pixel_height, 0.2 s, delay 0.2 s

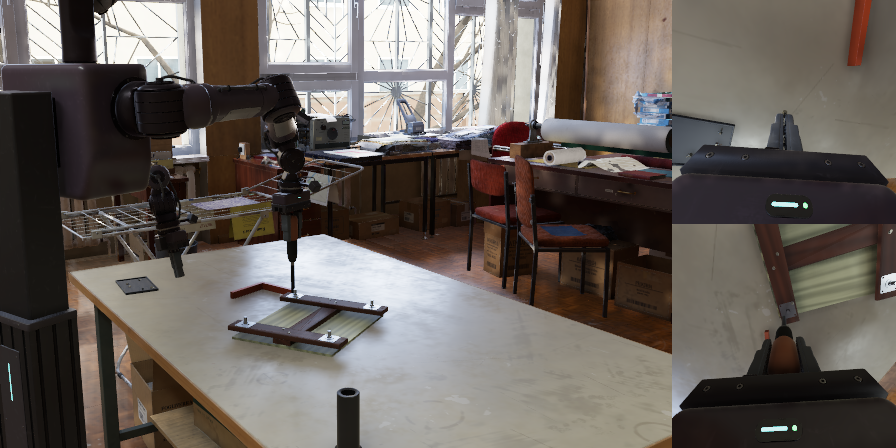R -121 454 1966, 0 100 0, -58 0 -81, 34. L -457 587 2063, 20 97 -13, 64 -23 -73, 2. Base. Camera 651, 0 21 98, 100 0 0

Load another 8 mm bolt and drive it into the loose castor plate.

R291236192501500499467 L200272076511573472499 B500500500
